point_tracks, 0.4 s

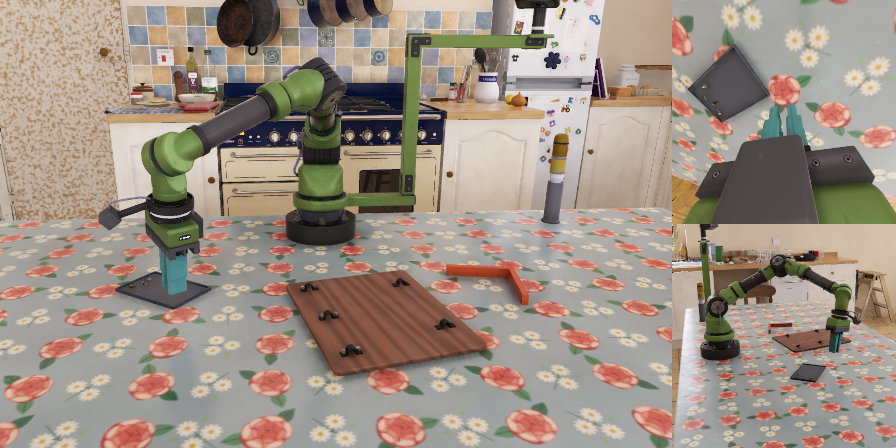R -263 95 889, -10 88 46, 61 42 -67, 12. Camera 433, 1 -95 -31
0: (170.1, 215.7, 0.834)
1: (169.3, 276.4, 0.900)
2: (177.4, 286.1, 0.878)

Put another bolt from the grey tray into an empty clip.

0: (133.2, 205.5, 0.893)
1: (139.9, 262.3, 0.963)
2: (149.0, 270.0, 0.943)
